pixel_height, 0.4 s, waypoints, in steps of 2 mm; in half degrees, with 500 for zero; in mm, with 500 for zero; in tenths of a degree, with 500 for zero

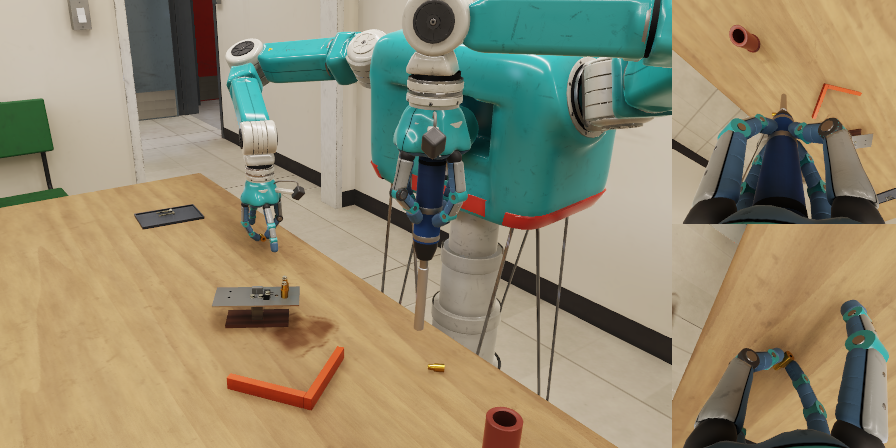R -155 522 1197, 0 100 0, -91 0 -41, 8, tips 0 -9 123, 78 0 120, 0 12 124, -80 0 120. L 107 257 654, 0 100 0, -80 0 -60, 22, tips 0 15 120, 18 0 121, 0 -20 122, -17 0 122. Base. Camera 1315, 0 38 92, 100 -1 0

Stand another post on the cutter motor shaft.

R261233398501500500492t500505497i500500500m500492496r500500500 L427212530501500500485t500475480i463501469m501539467r538501470 B500500501
